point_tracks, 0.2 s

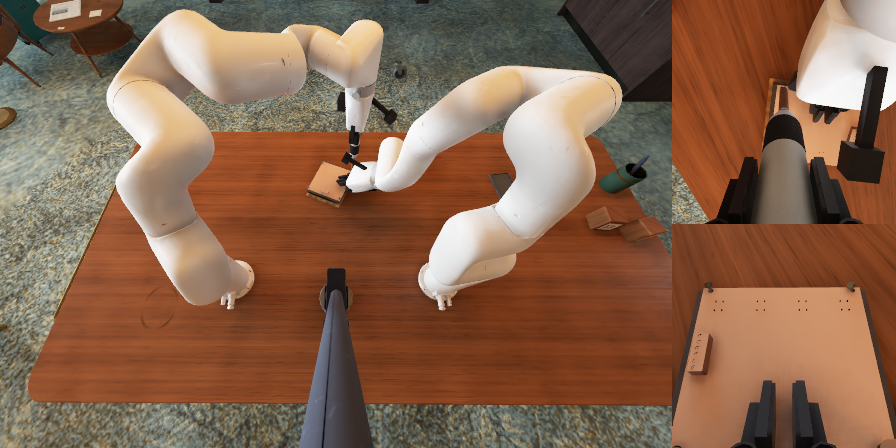R 30 -160 876, -70 -2 71, 40 -83 38, 10. L 61 -280 738, 0 42 91, -27 87 -41, 31. Camera 786, 0 -42 -91
0: (369.7, 175.3, 0.791)
1: (341.6, 182.6, 0.871)
2: (344.8, 176.4, 0.882)
10: (358.2, 97.3, 0.629)
11: (352.7, 138.3, 0.728)
12: (356.6, 126.4, 0.748)

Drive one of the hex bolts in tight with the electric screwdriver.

0: (369.5, 176.2, 0.794)
1: (341.7, 183.6, 0.873)
2: (344.9, 177.4, 0.885)
10: (358.2, 96.9, 0.628)
11: (353.9, 134.3, 0.733)
12: (355.5, 129.7, 0.741)
